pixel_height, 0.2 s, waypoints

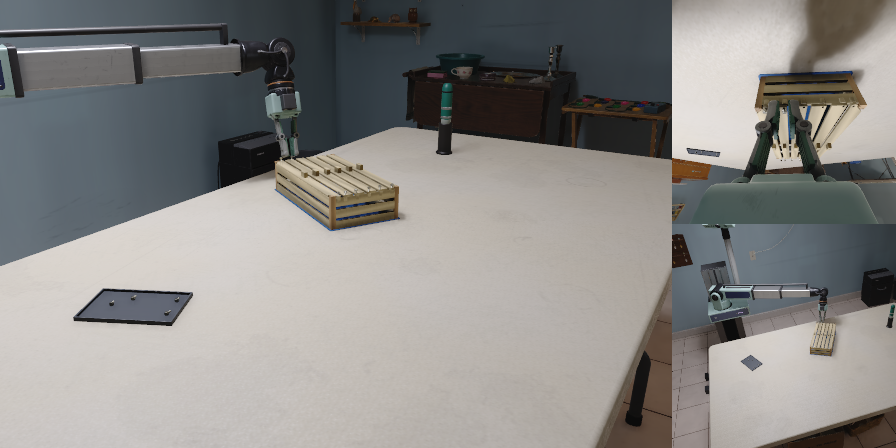R -114 359 1478, 13 94 -31, 90 2 43, 11. Base. Camera 449, 0 35 94, 100 1 0

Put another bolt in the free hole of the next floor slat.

R287141112502500502500 B500500500
